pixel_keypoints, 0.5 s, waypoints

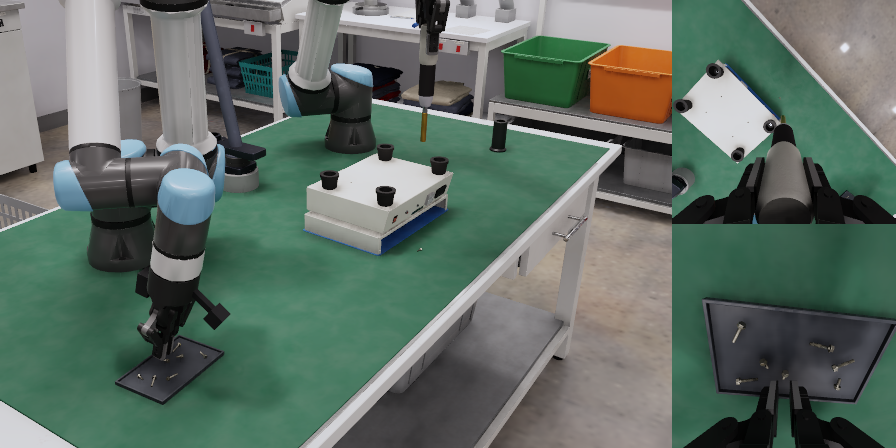R -272 187 1157, -24 83 50, -39 39 -83, 10. L 170 -336 1332, -1 91 42, 18 41 -89, 34. Camera 704, 1 -90 -43

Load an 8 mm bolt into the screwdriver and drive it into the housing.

R332590506331674504320688504 L596129500595226503588219497
